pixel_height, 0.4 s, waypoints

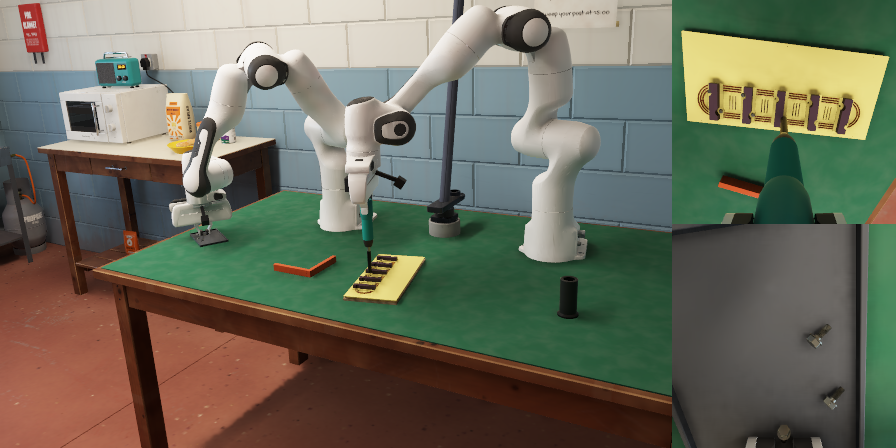R -500 713 2243, 0 100 0, -95 0 -30, 10. L 46 520 1762, 0 100 0, -24 0 -97, 34. Camera 729, -2 30 95, 100 7 0

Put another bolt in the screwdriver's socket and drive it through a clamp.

R203230016 L365206209500500500467
